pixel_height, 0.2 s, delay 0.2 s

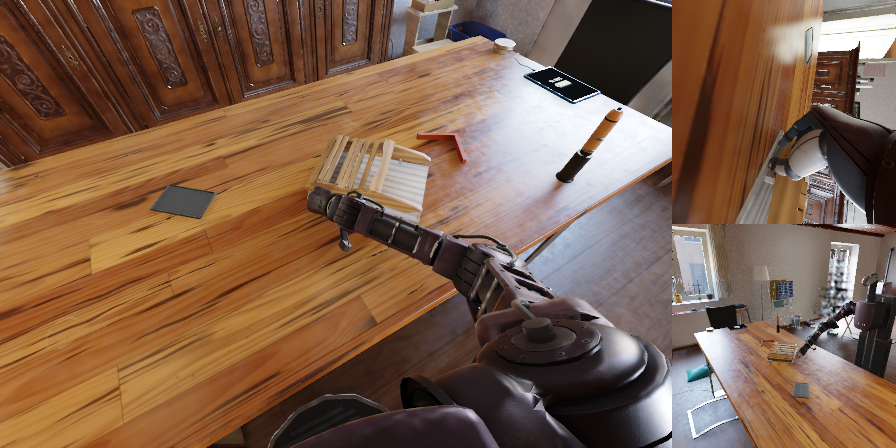R -28 593 506, 20 71 68, -96 0 29, 9, tips 13 24 104, 13 54 105, 5 36 62, -8 34 55, -18 33 50. Base. Head -24 53. Camera 621, 0 80 60, 100 0 0

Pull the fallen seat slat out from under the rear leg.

R327202021500500500502t500498500i500501500m500500500r500500500l500500500
